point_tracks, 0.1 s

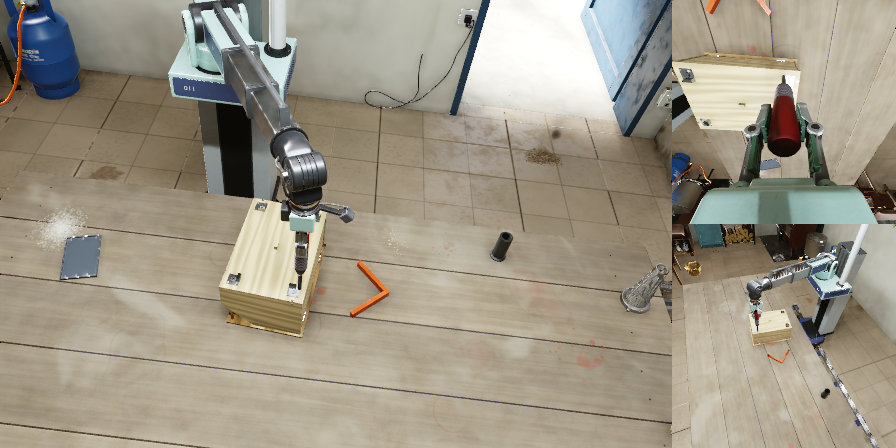R -76 47 1291, -7 65 75, -7 75 -66, 31. Base. Camera 1339, 8 -65 -75
0: (302.8, 207.8, 1.200)
1: (302.6, 235.1, 1.307)
2: (300.0, 252.8, 1.274)
base: (0.000, 0.000, 0.000)

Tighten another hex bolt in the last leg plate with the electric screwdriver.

0: (302.8, 209.7, 1.203)
1: (302.3, 238.3, 1.308)
2: (300.2, 252.6, 1.280)
